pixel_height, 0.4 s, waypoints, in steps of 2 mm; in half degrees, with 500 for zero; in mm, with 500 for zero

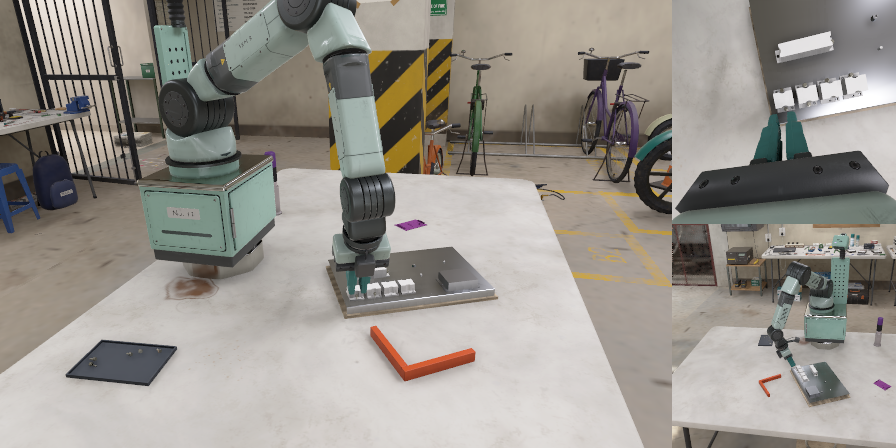R 29 443 787, -6 92 39, 99 0 16, 12. Camera 1271, -1 37 93, 100 2 0

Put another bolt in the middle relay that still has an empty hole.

R336239464495536499503
